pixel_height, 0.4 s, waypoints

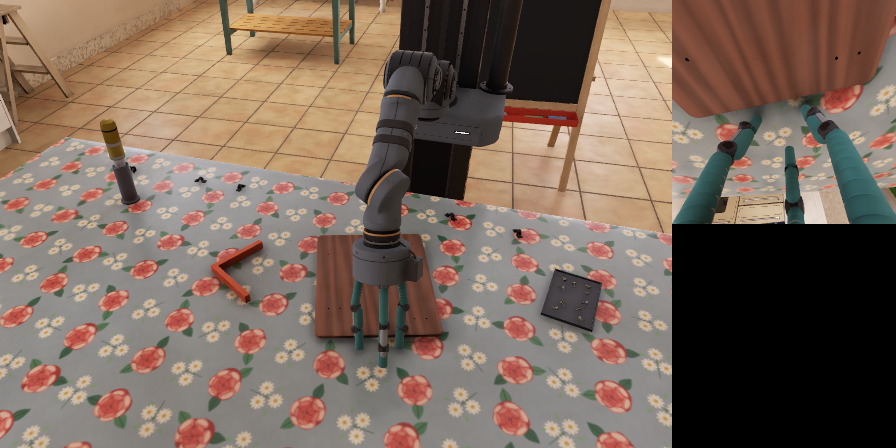R 72 742 608, 0 93 -38, 86 19 48, 70. Base. Camera 766, -1 60 80, 100 1 0

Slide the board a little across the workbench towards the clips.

R378337024500500500501 B500500500
